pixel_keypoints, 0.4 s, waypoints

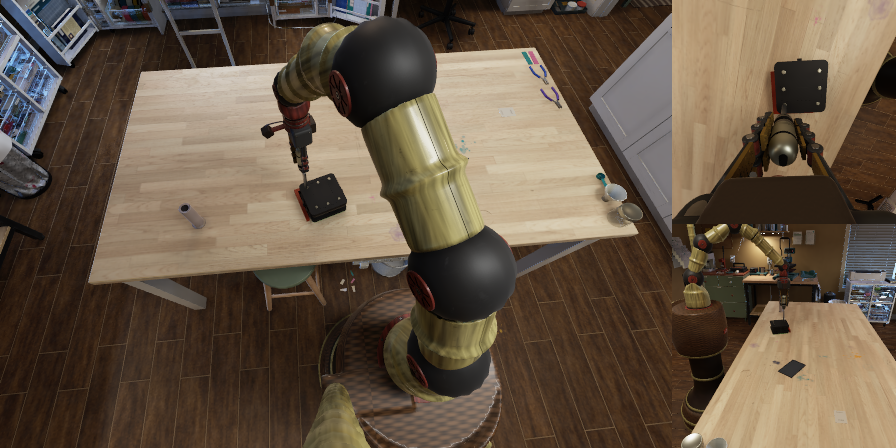R -103 -191 928, -1 42 91, 40 84 -38, 32. Base. Camera 979, 0 -42 -91

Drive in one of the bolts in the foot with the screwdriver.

R463370508466406500468413513 B500500500
